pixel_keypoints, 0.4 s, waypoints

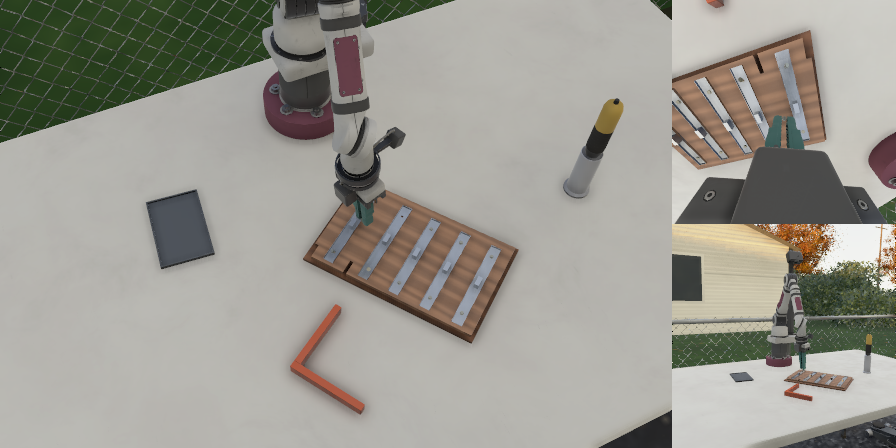R 49 -15 1227, 9 46 88, -62 -67 41, 7. Camera 1071, 0 -56 -83

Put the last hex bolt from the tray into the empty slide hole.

R567411529569479522553469520
